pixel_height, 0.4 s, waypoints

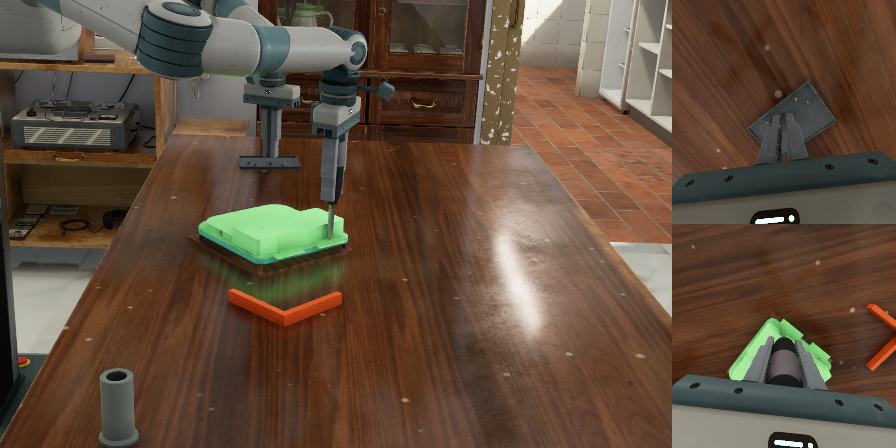R 15 525 1675, -2 100 3, -33 2 -94, 35. L -133 618 2261, 0 100 -1, -93 0 36, 9. Base. Camera 654, 1 33 94, 100 -4 0

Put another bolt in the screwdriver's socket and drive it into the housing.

R331192124500500500490 L270151036500500500501 B500500500
